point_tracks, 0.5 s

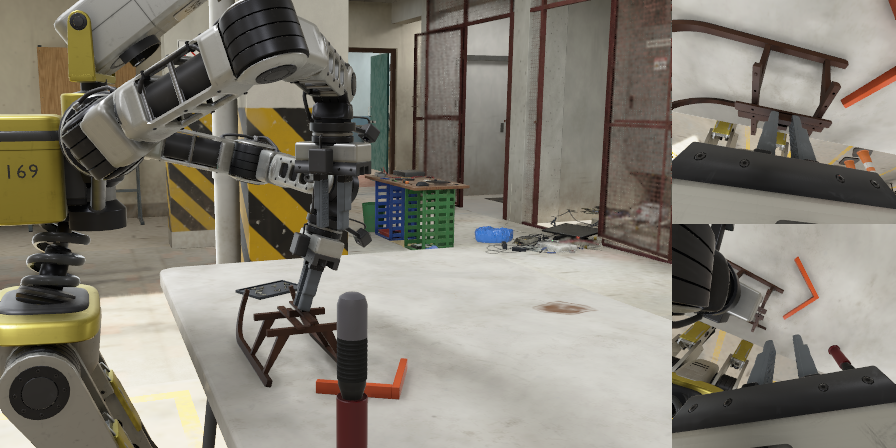R -5 -6 1121, 0 99 16, 85 8 -51, 26. L -57 134 1245, -28 96 6, 32 15 -93, 17. Base. Camera 447, 0 -99 -16
0: (331.7, 141.9, 1.101)
1: (319.4, 218.2, 1.133)
2: (344.4, 220.7, 1.109)
10: (321.4, 234.2, 1.238)
11: (305.0, 303.3, 1.228)
12: (299.1, 297.9, 1.262)
base: (0.000, 0.000, 0.000)

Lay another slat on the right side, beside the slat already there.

0: (331.7, 141.9, 1.101)
1: (319.3, 218.2, 1.132)
2: (344.5, 220.7, 1.109)
10: (315.3, 236.9, 1.241)
11: (302.4, 305.8, 1.238)
12: (299.0, 303.1, 1.257)
